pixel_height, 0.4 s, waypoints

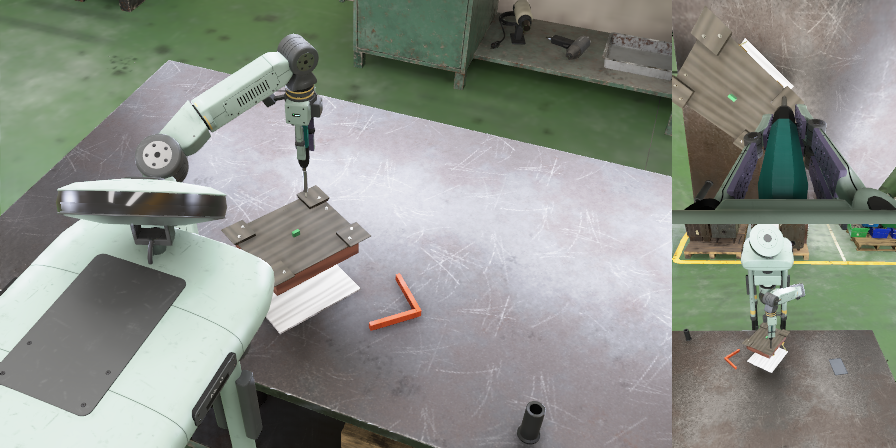R -91 1103 1420, 0 100 -1, 19 1 98, 27. Base. Camera 1448, -1 69 73, 100 1 0

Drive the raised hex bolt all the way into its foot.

R302147344500468500473 B500500500
